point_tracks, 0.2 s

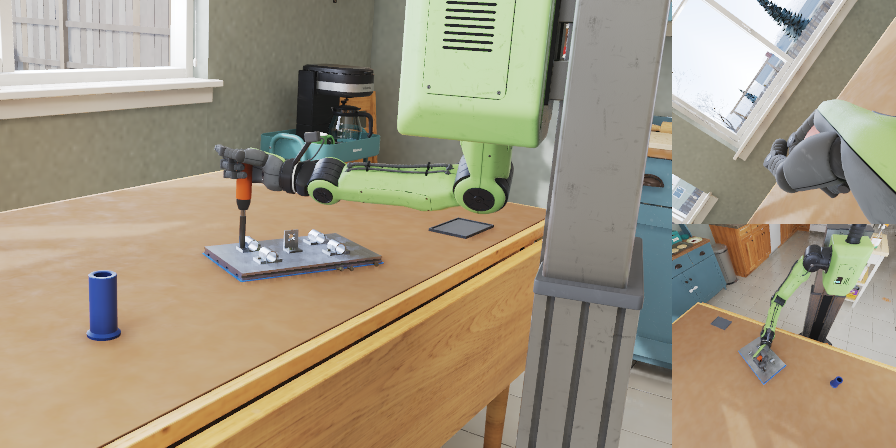R -230 -117 1488, -94 2 -35, -34 -27 90, 0, tips 35 65 102, 20 39 66, 5 38 66, -10 35 60. Base. Camera 466, 5 -97 -25
0: (273.4, 160.4, 1.531)
1: (212.3, 160.8, 1.479)
2: (210.1, 158.7, 1.497)
3: (0.035, 0.065, 0.102)
4: (0.020, 0.039, 0.066)
5: (0.005, 0.038, 0.066)
6: (-0.010, 0.035, 0.060)
base: (0.000, 0.000, 0.000)

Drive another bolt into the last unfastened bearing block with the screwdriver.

0: (272.3, 156.1, 1.529)
1: (211.3, 155.6, 1.476)
2: (209.0, 153.7, 1.494)
3: (0.034, 0.065, 0.102)
4: (0.021, 0.048, 0.058)
5: (0.005, 0.047, 0.060)
6: (-0.010, 0.042, 0.054)
